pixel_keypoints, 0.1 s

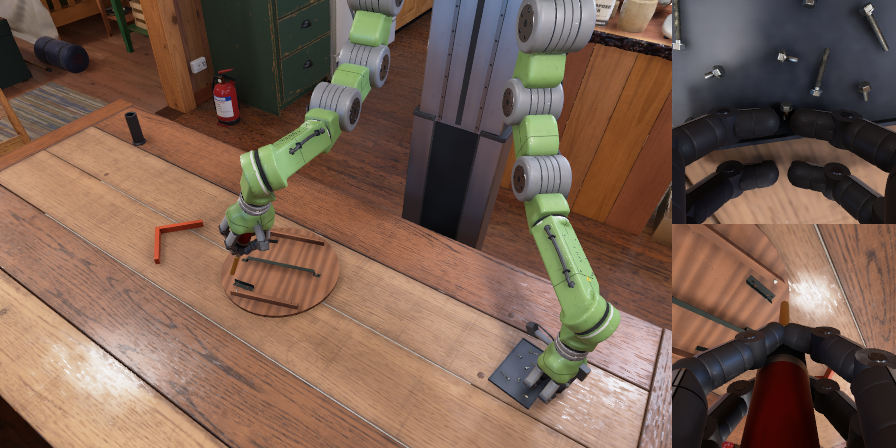R -203 40 1037, -31 53 79, -88 16 -45, 0, tips 19 -6 146, 18 6 145, -18 9 146, -18 -11 146. L 447 346 1020, 0 73 68, 83 -38 41, 6, tips 18 11 131, 18 -11 131, -18 -11 131, -18 11 131. Base. Camera 1710, 0 -74 -68

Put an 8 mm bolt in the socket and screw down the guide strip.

R415481499t499509496i500487494m500485493r500515493 L726695500711738499705745501t500495500i500505500m500505500r500495500
